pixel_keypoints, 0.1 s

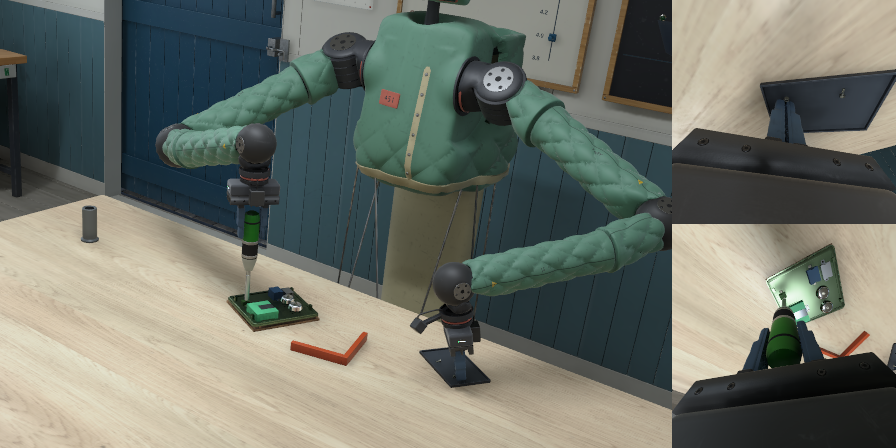R -193 18 1890, -9 93 35, 95 -2 31, 36. L 262 314 1754, 11 93 35, -1 -35 94, 2. Base. Camera 898, 9 -93 -35

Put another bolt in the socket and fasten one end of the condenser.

R418434499405509500425508498 L619643500622716498623721501 B500500500
